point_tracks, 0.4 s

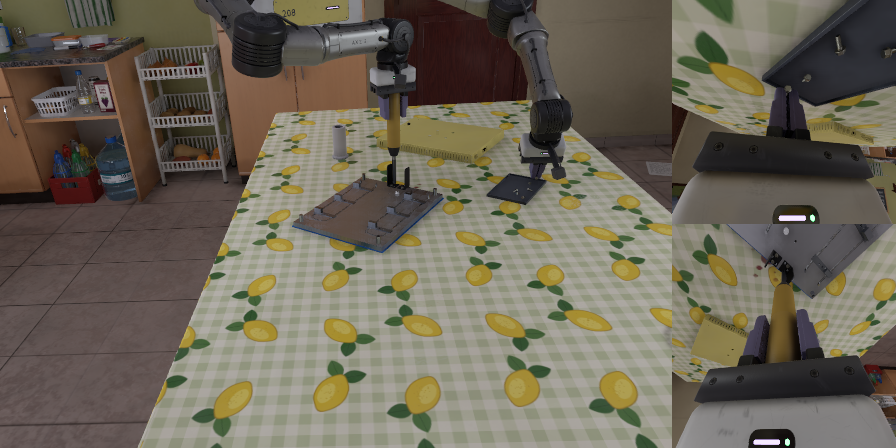R 135 -266 1283, 6 88 46, -96 17 -20, 31. L 498 -135 1349, 10 61 79, -99 1 12, 2. Base. Camera 571, -6 -88 -47
0: (391.4, 58.9, 1.228)
1: (402.3, 109.4, 1.289)
2: (381.8, 112.2, 1.278)
10: (544.5, 133.4, 1.255)
11: (530.2, 169.0, 1.350)
12: (539.1, 168.8, 1.348)
base: (0.000, 0.000, 0.000)

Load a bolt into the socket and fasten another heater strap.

0: (391.3, 60.9, 1.231)
1: (395.6, 112.1, 1.288)
2: (387.7, 113.1, 1.284)
10: (541.3, 125.9, 1.231)
11: (521.4, 164.0, 1.323)
12: (529.9, 165.8, 1.320)
